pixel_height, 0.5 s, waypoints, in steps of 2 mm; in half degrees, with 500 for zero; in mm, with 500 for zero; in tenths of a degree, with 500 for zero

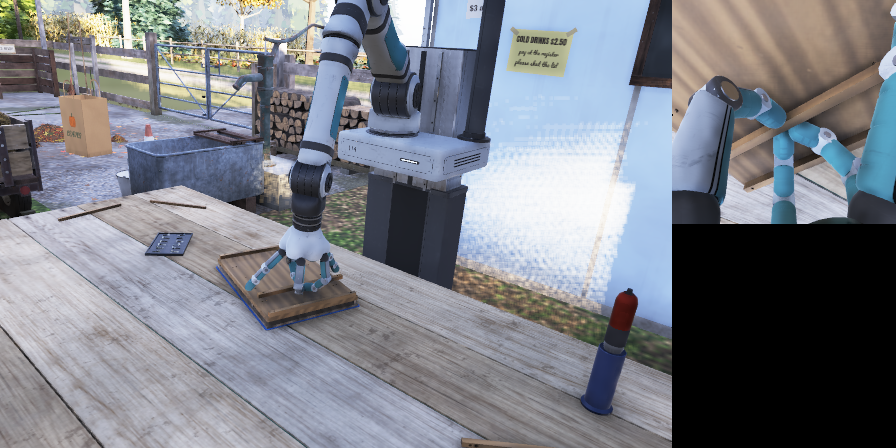R -49 496 941, -5 100 7, 51 9 -85, 8, tips 0 -12 133, 106 -34 135, 7 10 133, -7 10 133, -106 -34 135. Base. Camera 1293, 2 34 94, 100 -5 0

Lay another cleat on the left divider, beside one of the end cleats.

R300289397500500500497t500501500i500500500m499499499r500499500l500500500
